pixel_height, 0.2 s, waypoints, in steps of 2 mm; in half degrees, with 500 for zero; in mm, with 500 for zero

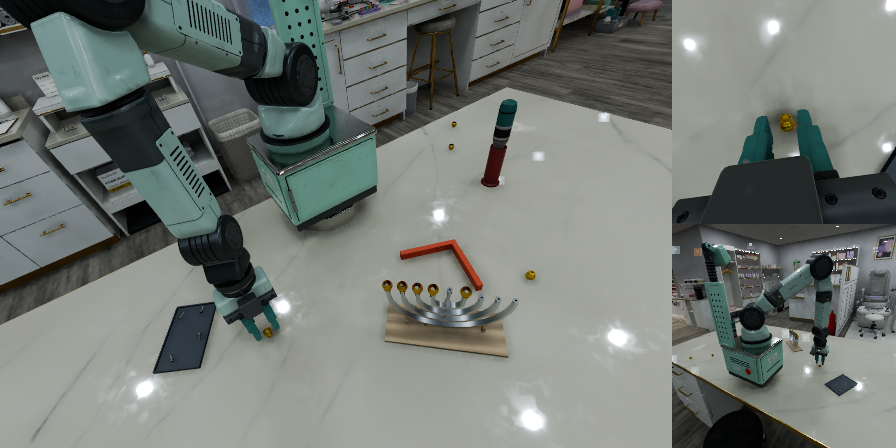R -222 532 293, 9 99 -14, -85 0 -53, 27. Camera 1330, -10 68 72, 99 15 0

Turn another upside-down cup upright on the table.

R264325398485499491500
